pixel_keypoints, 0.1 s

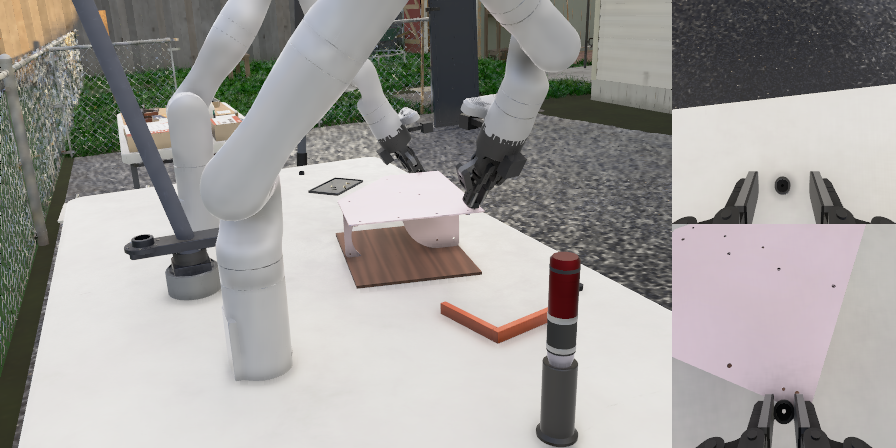R 250 -56 1187, -18 69 70, 87 -21 44, 16. L 209 -115 1662, 55 76 35, 19 30 -94, 40. Camera 510, -6 -95 -32

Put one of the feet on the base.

R656373511630454513638450507
